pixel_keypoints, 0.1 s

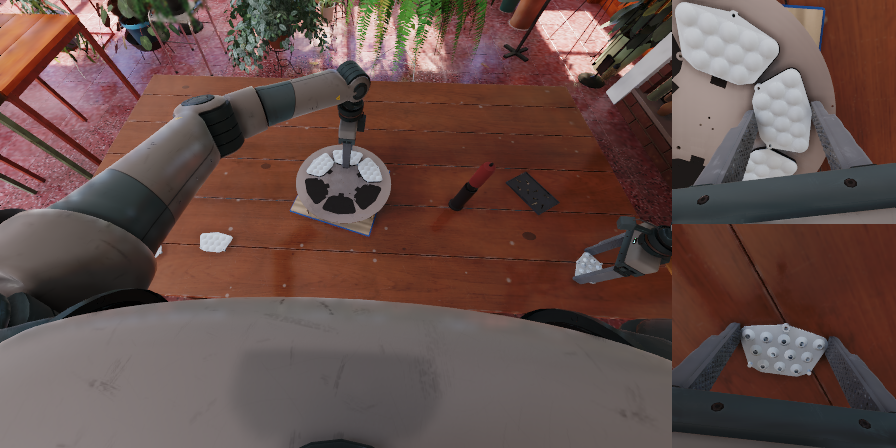R 738 121 708, 0 43 90, 64 -69 33, 102. L 38 -233 812, 0 42 91, 14 -90 42, 64. Base. Camera 704, 0 -43 -90

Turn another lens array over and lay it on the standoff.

R792539501741581503752539498 L512354501512384498509409503 B500500500
